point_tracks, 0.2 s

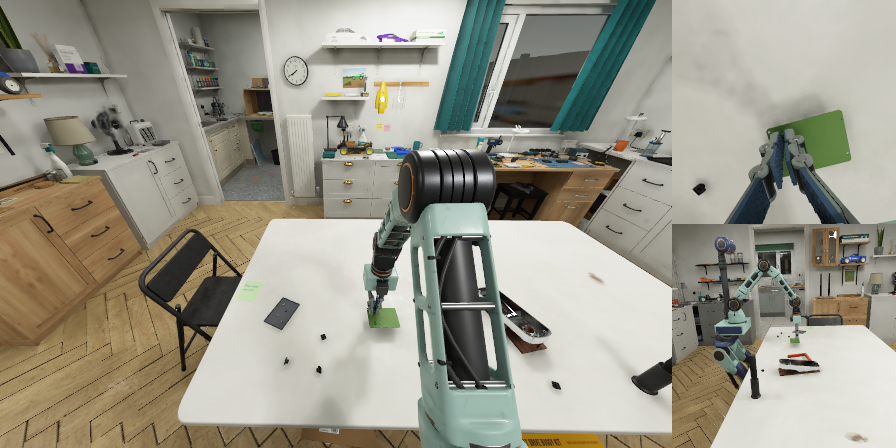R 131 291 772, -3 84 54, 100 1 3, 5. Base. Head 1 33. Camera 724, 0 -84 -54
0: (377.5, 283.3, 0.707)
1: (369.4, 307.5, 0.772)
2: (376.4, 307.5, 0.772)
base: (0.000, 0.000, 0.000)
head: (0.015, 0.574)

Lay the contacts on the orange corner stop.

0: (390.3, 280.3, 0.712)
1: (382.2, 304.5, 0.777)
2: (387.9, 304.6, 0.778)
head: (0.015, 0.573)
